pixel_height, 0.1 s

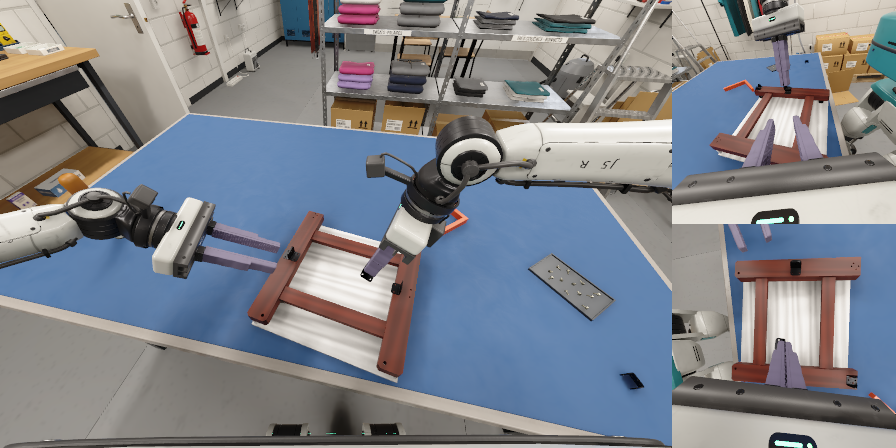R 71 397 241, -29 96 0, 44 13 89, 1. L -122 379 252, 89 46 1, 1 -1 -100, 34. Base. Camera 535, 0 75 66, 100 0 0

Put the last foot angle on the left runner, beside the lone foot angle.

R380268136508470494499 L270256156 B500500500
